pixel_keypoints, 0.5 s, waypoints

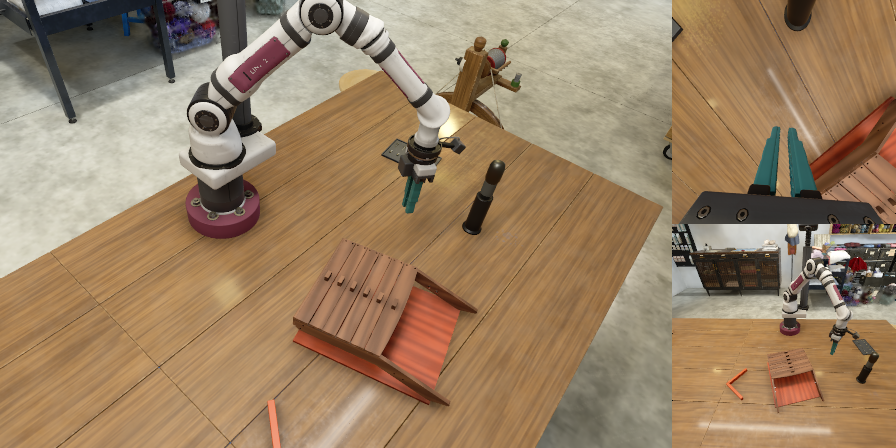R 165 -44 1076, -9 70 71, 23 71 -67, 11. Camera 829, 8 -69 -72

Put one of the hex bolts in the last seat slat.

R584354649571407634578415644
